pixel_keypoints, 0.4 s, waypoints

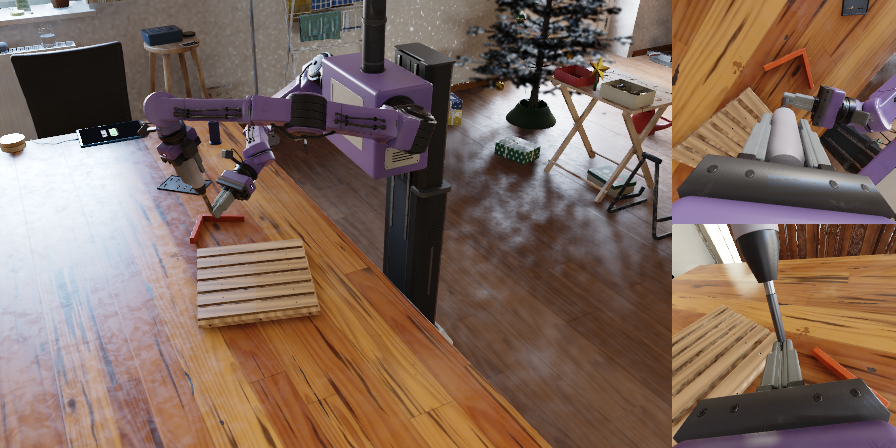R -326 -35 1773, -51 76 -40, -82 -29 50, 2. L -363 -128 1659, 19 66 73, 53 -69 49, 37. Base. Camera 987, 0 -86 -52

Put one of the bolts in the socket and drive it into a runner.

R405433502382482503378480501 L340371502363416500352433503 B500500500
